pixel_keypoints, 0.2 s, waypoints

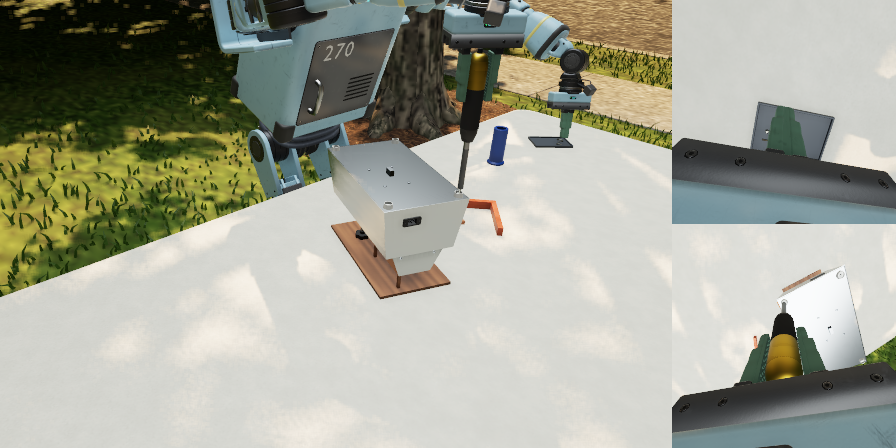R 218 -207 852, -1 86 51, -99 4 -10, 31. L 686 -271 1623, -2 96 29, -100 -2 -2, 0. Base. Camera 620, 1 -86 -51

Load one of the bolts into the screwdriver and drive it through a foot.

R648182499643302497629303501 L731303500 B500500500
